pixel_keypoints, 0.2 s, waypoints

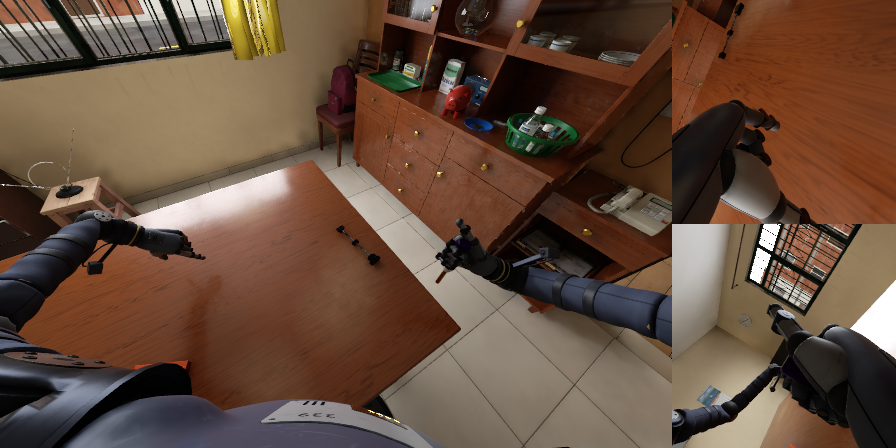R 241 71 491, -86 14 -48, -40 -78 49, 0, tips 68 94 79, 21 33 75, 6 29 63, -11 26 57, -27 35 68. L -491 107 721, -3 47 88, -100 0 -4, 72, tips 15 12 123, 16 -106 124, 6 -44 74, -10 -40 66, -22 -39 59. Base. Head 9 50. Camera 693, 0 -64 -77

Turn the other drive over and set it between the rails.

R641529503613551504607539504t497501500i500499495m500503496r500503496l500501498 L326525500337547501363547501t500499501i500501501m500500501r500500499l500500500 B500500500 E500500
